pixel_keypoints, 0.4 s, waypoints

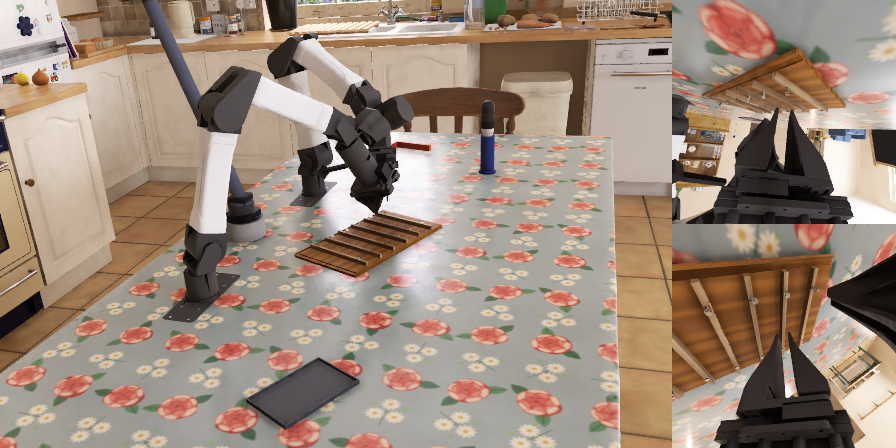R 89 -39 1559, 52 68 52, 38 -73 57, 12. L 114 -66 1639, 4 92 -39, 100 -7 -5, 15. Camera 1389, -7 -92 -38

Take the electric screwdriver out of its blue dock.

R511418500535482499541464501 L543390499553454499539456499
